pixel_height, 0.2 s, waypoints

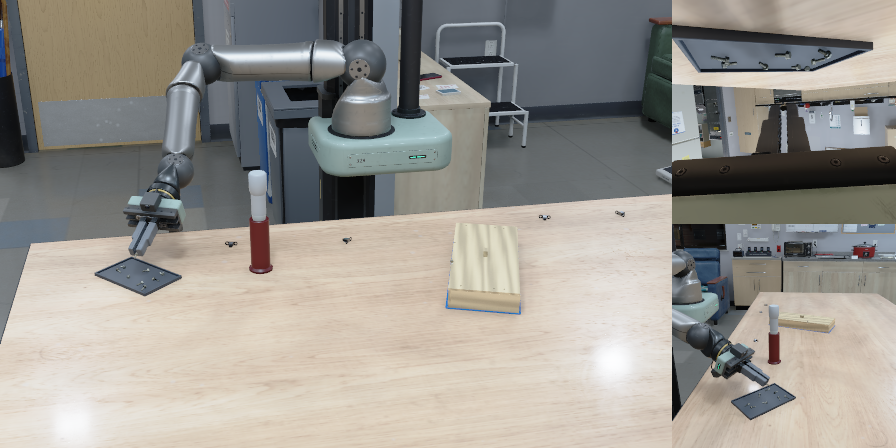R -388 709 1540, -21 39 -89, 97 0 -23, 6. Base. Camera 771, 0 39 92, 100 0 0

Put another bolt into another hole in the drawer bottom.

R132205152521500495494
